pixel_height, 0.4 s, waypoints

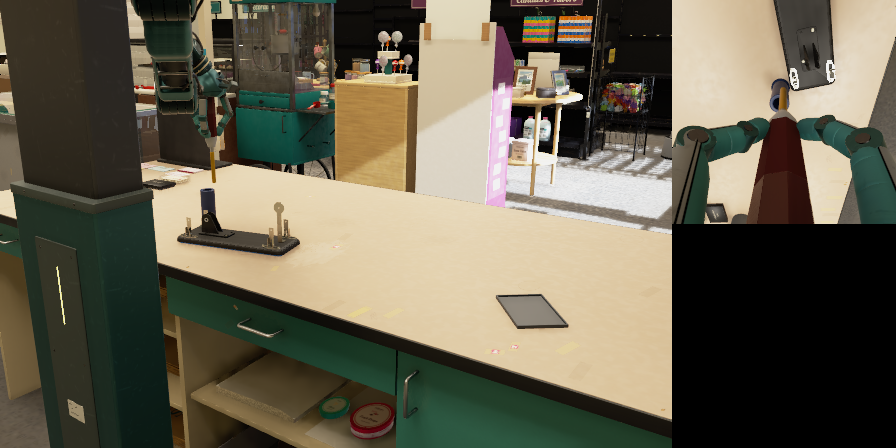R -332 269 1761, -1 100 1, -91 -1 -42, 24, tips 0 -23 151, 18 11 151, -15 9 152. Base. Camera 543, 0 28 96, 100 1 0

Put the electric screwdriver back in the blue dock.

R202128276501498500485t500529483i480476484m516477486 B500500500
